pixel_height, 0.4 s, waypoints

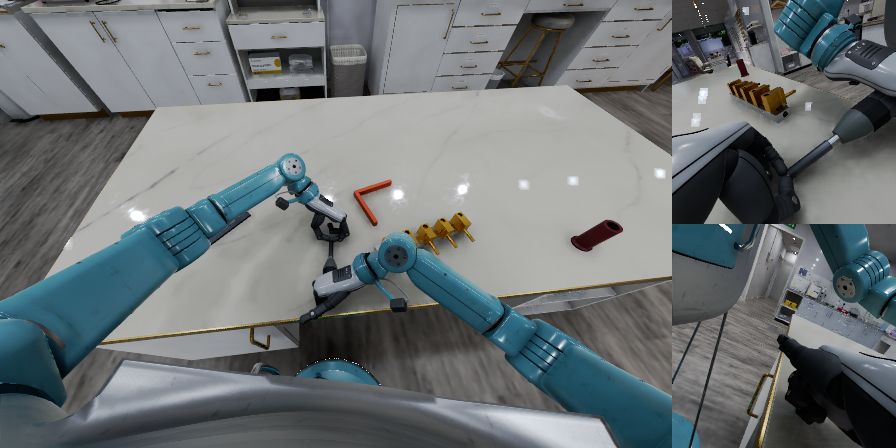R -26 533 128, -22 92 -33, -98 -21 5, 0, tips 64 96 79, 22 32 65, 5 29 64. L -13 537 311, 0 89 -45, -100 0 1, 0, tips 17 -37 105, 19 -55 107, 6 -44 70. Base. Camera 532, 0 82 57, 100 0 0

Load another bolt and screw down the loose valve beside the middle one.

R324311005499500500500t500500500i500504495m500506493 L330240004500500500515t500514502i499491500m500500503 B500500500
